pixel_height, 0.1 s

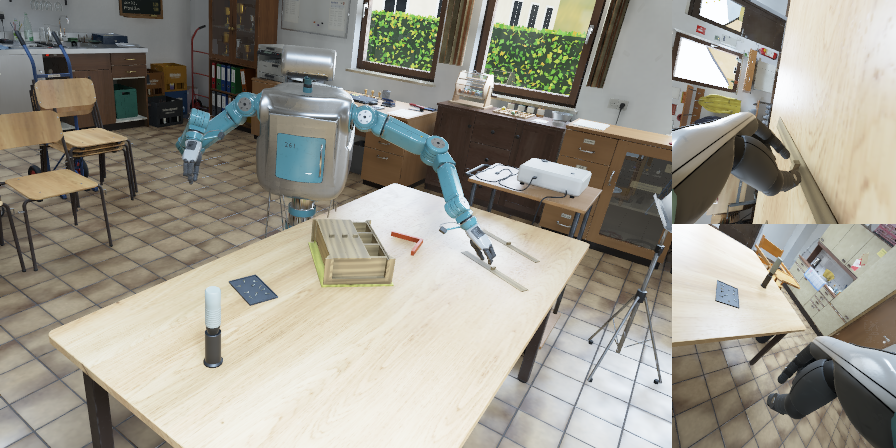R -458 631 1713, 1 100 0, -13 0 -99, 10, tips 15 29 124, 15 64 125, 6 44 74. L 625 799 1606, 46 87 19, -46 6 88, 11, tips 15 -28 124, 15 -65 125, 6 -43 74. Base. Camera 841, 4 40 91, 100 -10 0

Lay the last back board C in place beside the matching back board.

R192178210500500500499t500500500i500500500m500500499 L485259041500500500499t500500500i500500500m500500500 B500500500
